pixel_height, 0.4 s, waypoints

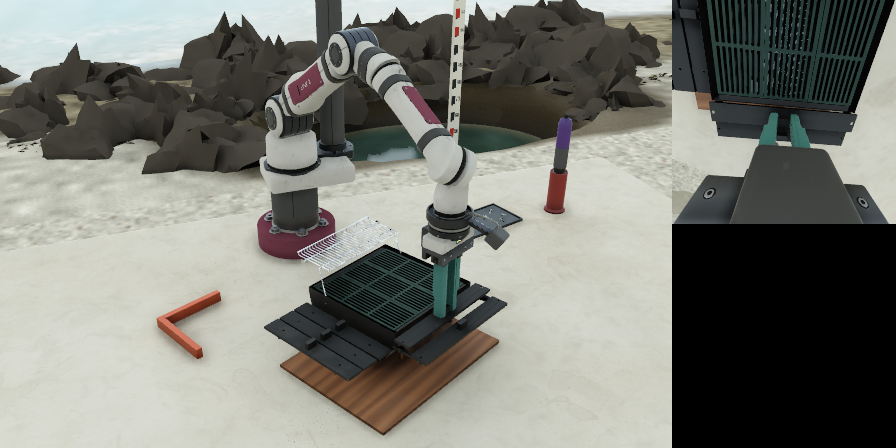R 157 659 949, 0 100 0, 70 0 71, 17. Camera 773, -1 47 88, 100 3 0

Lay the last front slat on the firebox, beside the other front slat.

R443308107501500501483
